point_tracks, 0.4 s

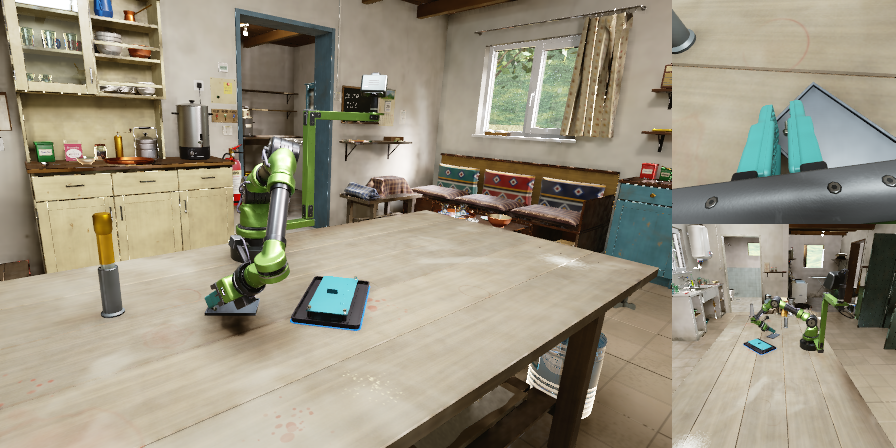R -275 171 908, -69 41 60, 58 -19 79, 13. Camera 438, 3 -97 -25
0: (243.3, 281.1, 0.837)
1: (208.1, 300.8, 0.895)
2: (220.1, 295.9, 0.921)

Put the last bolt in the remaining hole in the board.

0: (243.3, 285.9, 0.838)
1: (208.2, 305.3, 0.897)
2: (220.1, 300.2, 0.923)
